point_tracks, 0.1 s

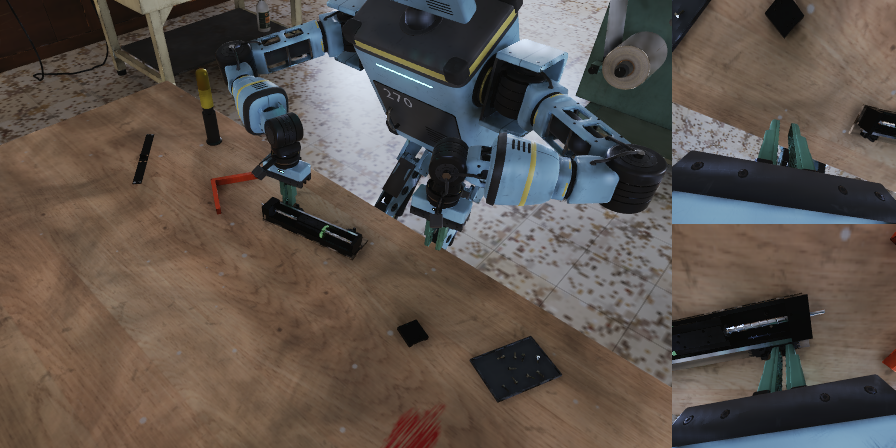R -121 -63 1296, -1 73 68, -87 -34 36, 7. L 209 37 1070, 0 73 68, -86 -35 38, 14. Base. Camera 879, 1 -73 -68
0: (285.2, 160.6, 1.214)
1: (292.5, 200.3, 1.291)
2: (283.8, 196.9, 1.300)
10: (441.5, 197.3, 0.988)
11: (425.8, 237.6, 1.076)
12: (440.6, 243.4, 1.063)
base: (0.000, 0.000, 0.000)

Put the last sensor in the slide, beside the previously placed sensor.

0: (285.2, 160.6, 1.214)
1: (294.8, 201.1, 1.288)
2: (281.5, 196.0, 1.303)
10: (441.5, 197.2, 0.988)
11: (425.8, 237.6, 1.076)
12: (440.6, 243.4, 1.063)
